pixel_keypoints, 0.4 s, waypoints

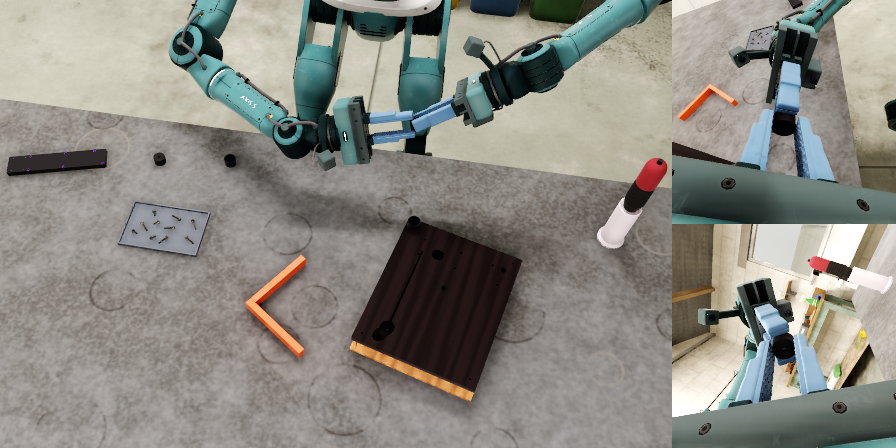R 123 -171 1176, 96 -8 -26, 19 88 43, 22. L 146 -177 1167, -86 34 39, 20 -46 86, 21. Base. Camera 1830, 0 -54 -84

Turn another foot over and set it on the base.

R503362501568328498573373503 L649301500585341495583349504
